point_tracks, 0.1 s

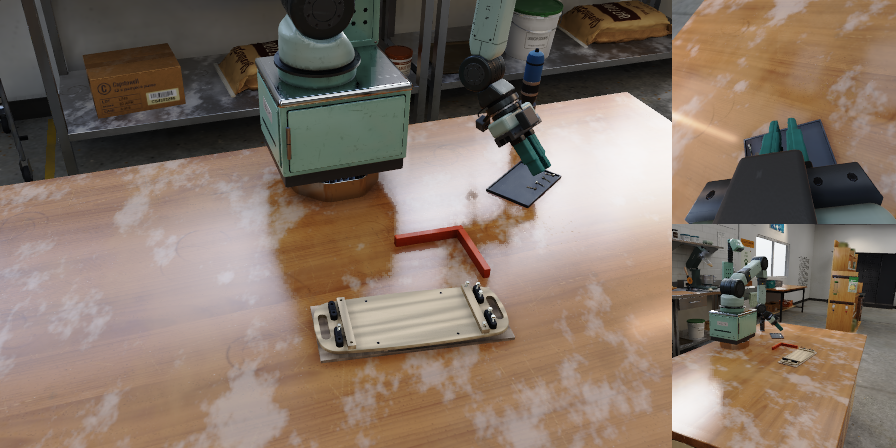R 407 -116 1371, 52 85 2, -72 45 -54, 12. Camera 1541, 0 -81 -59
0: (507.7, 113.7, 1.368)
1: (542.9, 161.9, 1.379)
2: (534.0, 168.3, 1.362)

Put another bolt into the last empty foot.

0: (505.7, 118.1, 1.402)
1: (542.5, 163.7, 1.408)
2: (534.5, 169.8, 1.390)
